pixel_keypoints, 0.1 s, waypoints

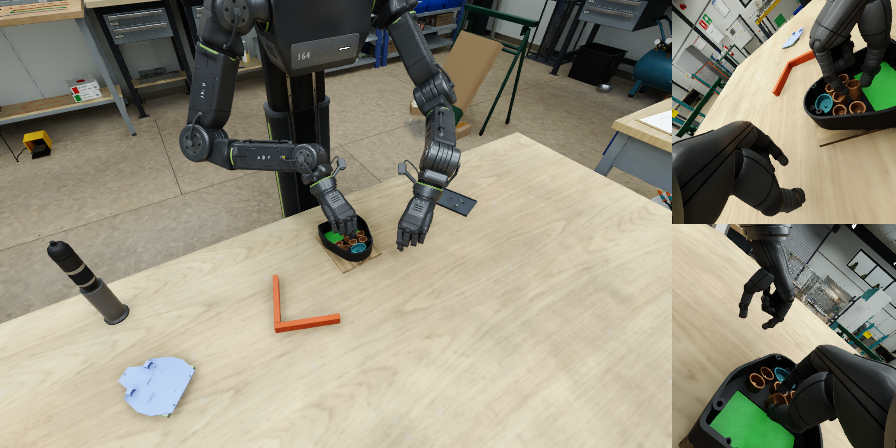R 30 22 806, 16 77 62, 54 46 -71, 5, tips 13 27 105, 13 51 106, 6 37 56, -9 35 50, -18 34 45. L 163 41 777, 1 72 70, 52 -60 61, 18, tips 13 -18 104, 12 -61 105, 5 -37 62, -8 -34 56, -18 -33 50. Base. Camera 617, -1 -72 -70

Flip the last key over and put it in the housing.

R509449507510510499514515505t500507498i501493498m500500500r500500500l500500500 L575467500570518497564530503t500500500i501500500m500500500r500500500l500500500 B500500500
